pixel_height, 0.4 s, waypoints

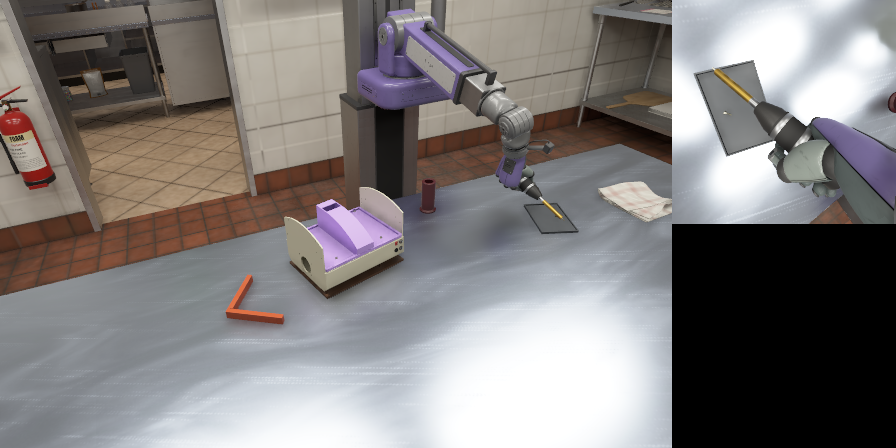R 509 646 1180, 65 58 48, -54 81 -25, 0, tips 36 65 102, 19 31 75, 6 29 74, -8 26 68, -19 29 65. Base. Camera 711, -3 53 84, 100 6 0

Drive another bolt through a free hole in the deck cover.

R486169131512484522500t498506497i501500480m500499498r499501488l504501498 B500500500
